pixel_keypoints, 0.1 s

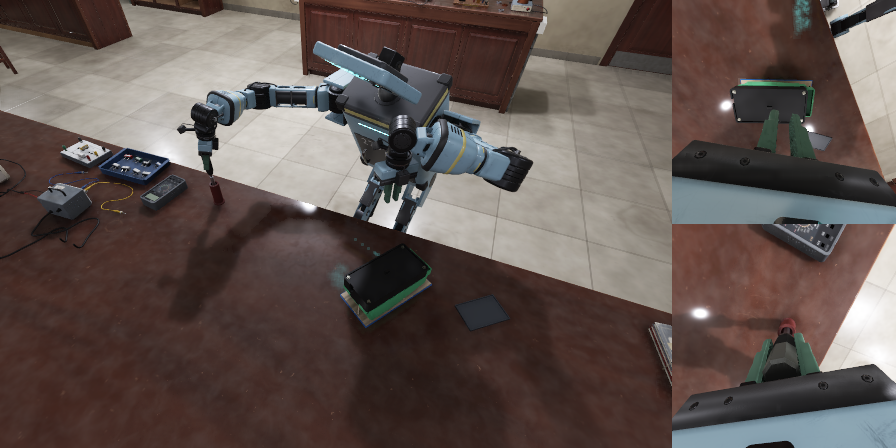R -507 -235 1345, -22 71 67, -20 -70 68, 29. L 161 -78 997, -2 70 71, 93 -26 27, 16. Base. Camera 1009, 1 -70 -72

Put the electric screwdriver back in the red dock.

R372378515372421517372413511 L560408500559457500548461500
